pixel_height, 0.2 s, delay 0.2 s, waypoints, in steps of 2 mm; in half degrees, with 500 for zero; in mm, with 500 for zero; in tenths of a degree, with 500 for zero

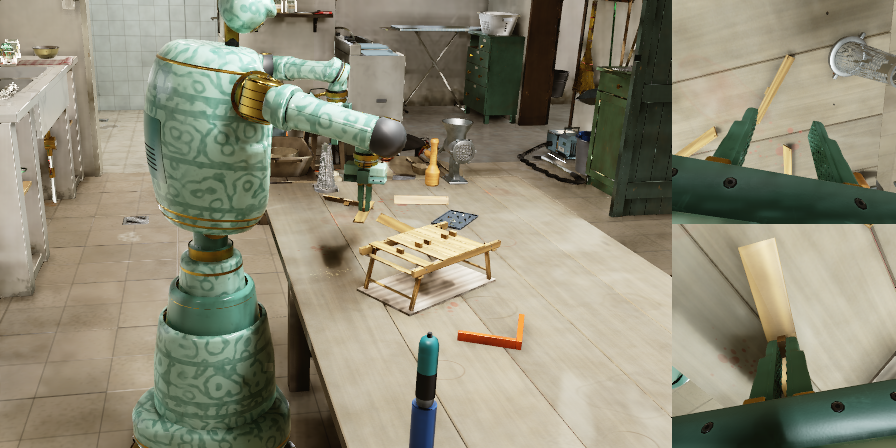R 93 631 1909, 0 100 1, 98 0 -21, 7. L 16 528 2280, 3 100 7, 24 -7 97, 53. Base. Camera 1507, 1 34 94, 100 -2 0

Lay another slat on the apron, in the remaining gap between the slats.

R372204452499569500494 L338165447502520500493 B500500500
